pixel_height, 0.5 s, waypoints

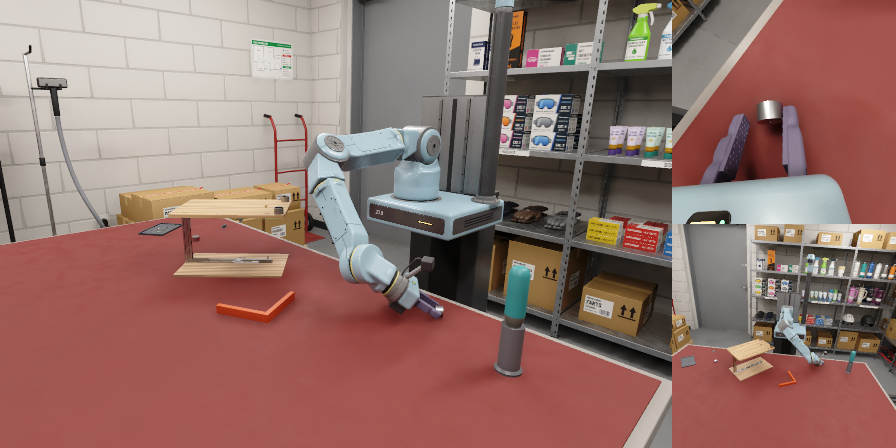R 221 434 879, 84 54 -10, -12 0 -99, 37. Base. Camera 450, 0 26 97, 100 -1 0

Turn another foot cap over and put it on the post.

R434312016501500503501 B500499500
